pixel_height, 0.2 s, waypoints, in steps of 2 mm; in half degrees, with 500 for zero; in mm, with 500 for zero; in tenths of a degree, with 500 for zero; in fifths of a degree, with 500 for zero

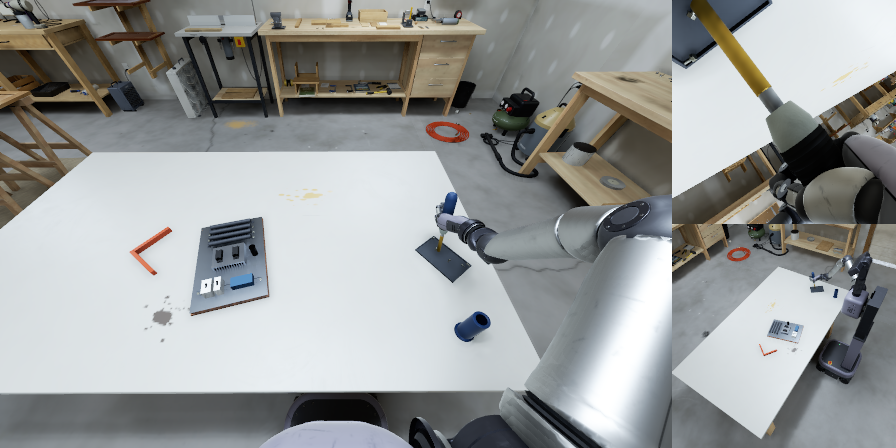R 342 504 481, 40 16 90, -88 34 33, 0, tips 14 55 98, 18 61 105, 4 32 101, -11 49 102. Base. Head 0 50. Camera 1408, 0 76 65, 100 0 0

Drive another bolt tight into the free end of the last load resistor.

R446213450489478495500t502514491i500494499m501496498r500501500
